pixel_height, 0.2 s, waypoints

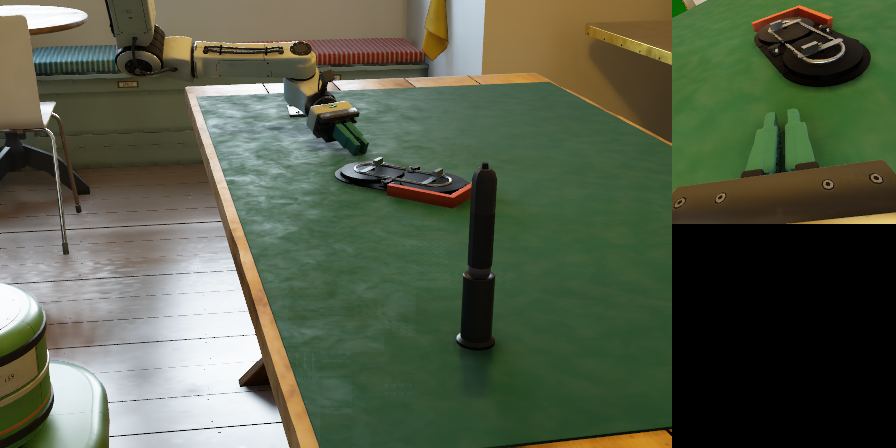R 47 560 2011, 54 39 -75, -81 0 -58, 10. Base. Camera 578, 0 34 94, 100 0 0

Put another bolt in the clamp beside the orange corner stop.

R357146017500500500497
